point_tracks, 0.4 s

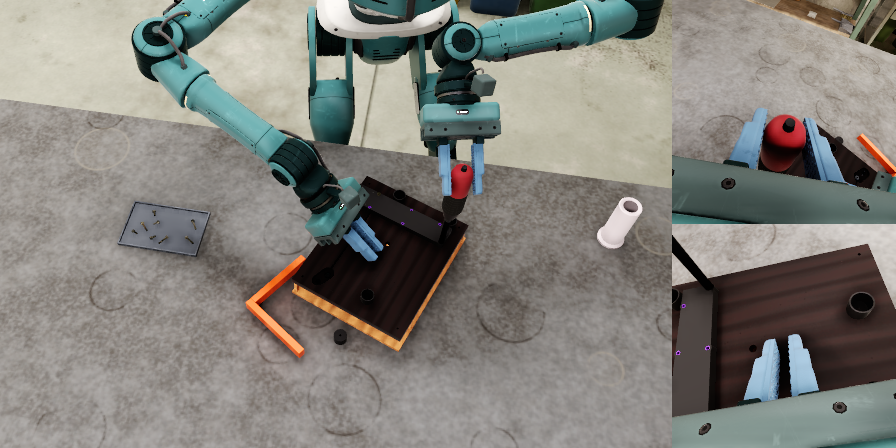R 62 44 1166, 62 68 40, -49 73 -48, 11. L 186 -54 1006, 4 100 -3, -100 3 -1, 34. Base. Camera 1830, 0 -54 -84
0: (327.3, 200.2, 1.118)
1: (375.3, 241.9, 1.173)
2: (366.8, 255.6, 1.158)
10: (457.8, 105.2, 1.009)
11: (442.8, 186.7, 1.006)
12: (479.3, 185.5, 1.006)
base: (0.000, 0.000, 0.000)

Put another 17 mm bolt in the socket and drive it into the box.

0: (328.0, 207.9, 1.136)
1: (372.9, 248.3, 1.197)
2: (364.6, 261.9, 1.182)
10: (464.0, 108.8, 1.010)
11: (458.4, 190.2, 1.006)
12: (478.6, 189.2, 1.006)
